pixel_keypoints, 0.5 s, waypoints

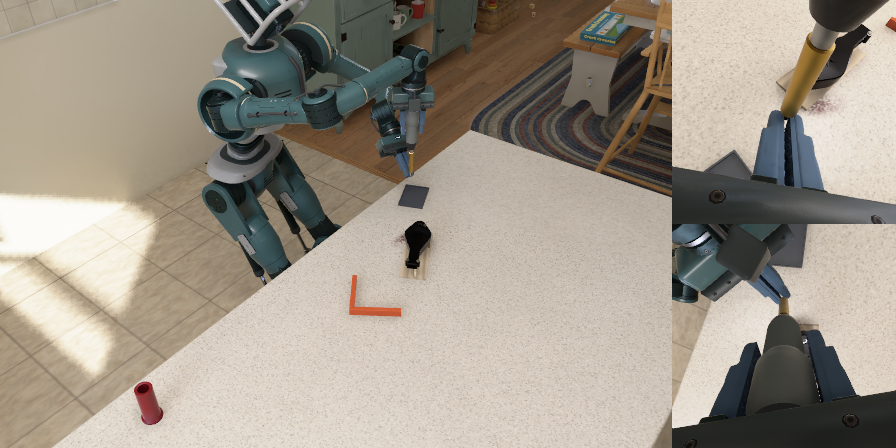R 213 -266 1823, 4 80 60, 100 -4 -1, 38. L 214 -151 1924, 34 91 -22, -91 27 -30, 3. Base. Camera 1199, -4 -79 -61

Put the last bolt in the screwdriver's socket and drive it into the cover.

R576299500566358500583357500 L556368500565423499575419501 B500500500
